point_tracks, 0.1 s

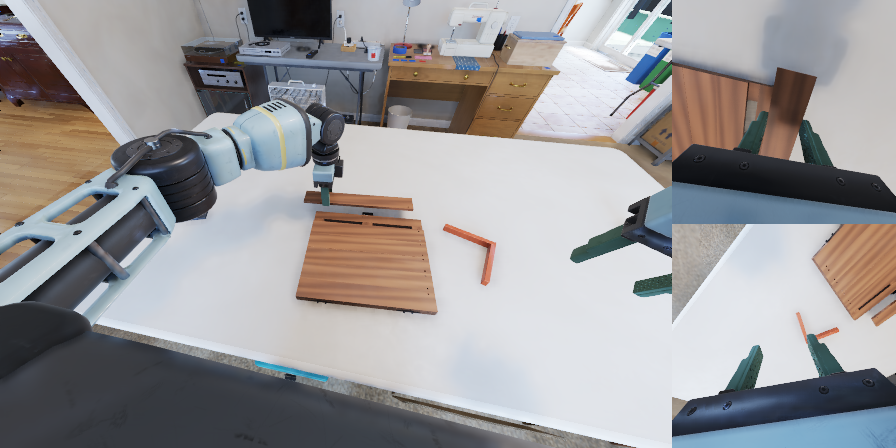R 363 60 292, 4 47 88, -78 -54 33, 62. L -25 -83 647, 1 65 76, 11 -76 64, 44. Base. Head 11 50. Camera 1267, 0 -64 -77
0: (764.6, 226.8, 0.186)
1: (652.3, 288.8, 0.279)
2: (577.7, 250.7, 0.306)
10: (324.4, 158.3, 0.555)
11: (327.7, 187.0, 0.667)
12: (324.7, 202.1, 0.626)
base: (0.000, 0.000, 0.000)
head: (0.200, 0.874)

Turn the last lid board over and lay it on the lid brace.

0: (764.2, 226.6, 0.186)
1: (651.9, 288.8, 0.279)
2: (577.4, 250.6, 0.305)
10: (324.5, 161.8, 0.563)
11: (327.9, 190.2, 0.673)
12: (325.2, 203.9, 0.636)
head: (0.199, 0.874)
